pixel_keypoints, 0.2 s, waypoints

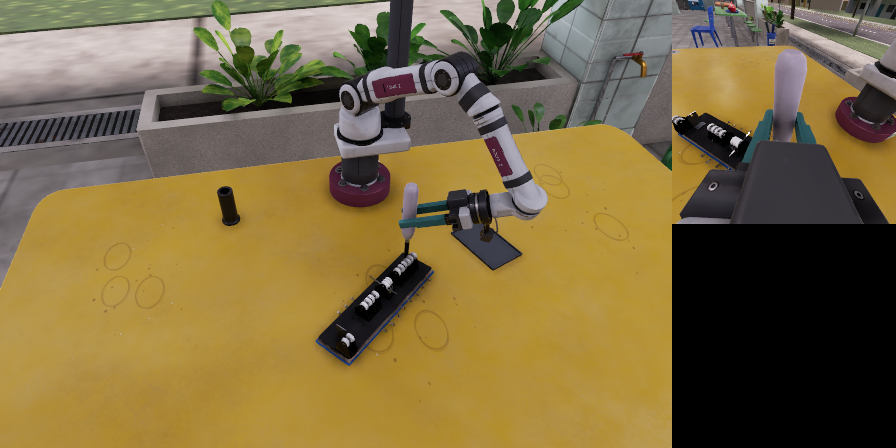R 151 -14 1038, -90 12 43, 25 -66 71, 30. Camera 860, -2 -73 -68

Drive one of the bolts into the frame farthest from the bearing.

R625480498568495509570486488
